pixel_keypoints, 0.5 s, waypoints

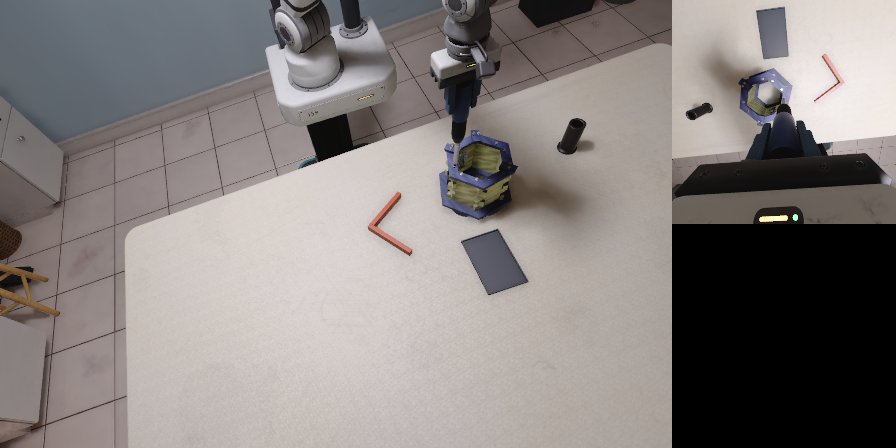R 245 -236 807, 18 52 84, -95 30 2, 35. Base. Camera 937, -17 -50 -85

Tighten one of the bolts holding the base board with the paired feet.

R627243506632317505613327505 B500500500
